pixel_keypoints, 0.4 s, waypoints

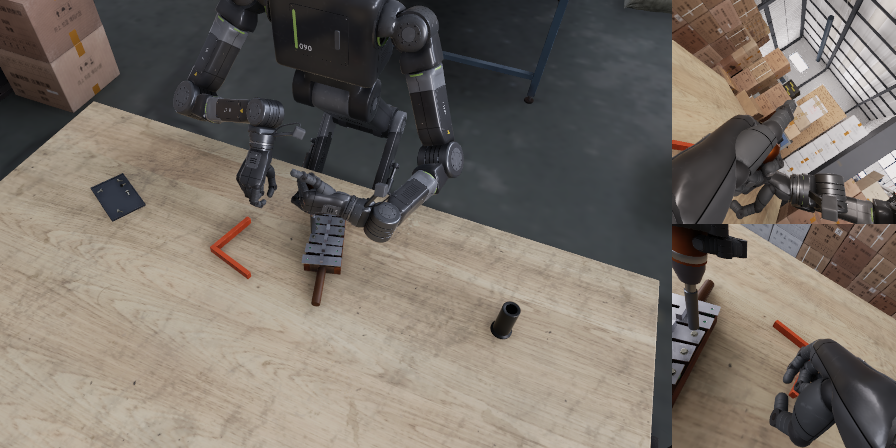R -176 -58 1357, 15 70 70, -45 67 -59, 5, tips 18 33 107, 18 62 108, 7 43 74, -10 41 65, -21 39 59. L -81 -126 1203, -51 -77 37, 83 -35 43, 0, tips 68 -94 79, 22 -32 70, 5 -30 61, -12 -28 58, -29 -50 72. Base. Camera 1083, 1 -64 -77

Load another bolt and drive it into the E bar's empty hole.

R361408507377457510369468506t500500500i500500500m500500500r500500501l500500500 L490475500467413500460417500t497498501i501497494m500497497r500498496l500500499 B500500500
